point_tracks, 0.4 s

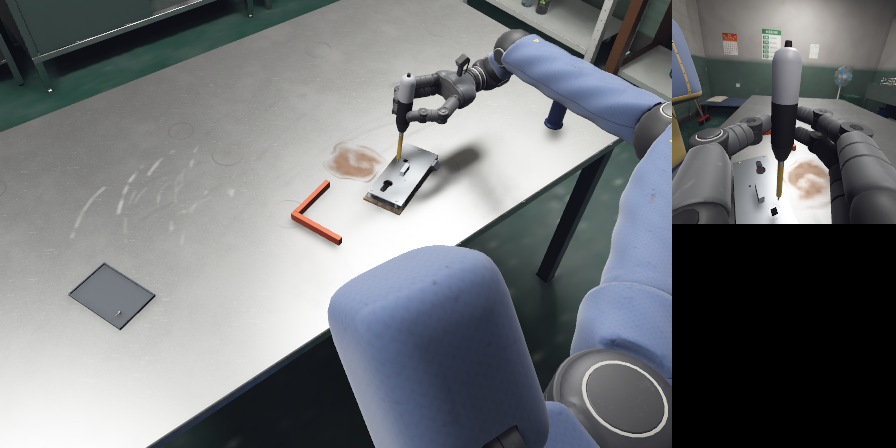R 156 -252 1296, -84 42 -36, -55 -63 55, 26, tips 0 -26 176, 15 23 178, -15 23 177. Base. Camera 997, 0 -65 -76
0: (448.0, 89.6, 1.339)
1: (412.6, 113.6, 1.283)
2: (399.6, 102.5, 1.309)
3: (0.000, -0.026, 0.176)
4: (0.015, 0.023, 0.178)
5: (-0.015, 0.023, 0.177)
base: (0.000, 0.000, 0.000)

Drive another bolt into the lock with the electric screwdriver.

0: (447.6, 91.2, 1.342)
1: (410.1, 113.3, 1.291)
2: (401.3, 105.8, 1.308)
3: (0.000, 0.003, 0.163)
4: (0.015, -0.001, 0.168)
5: (-0.015, 0.001, 0.169)
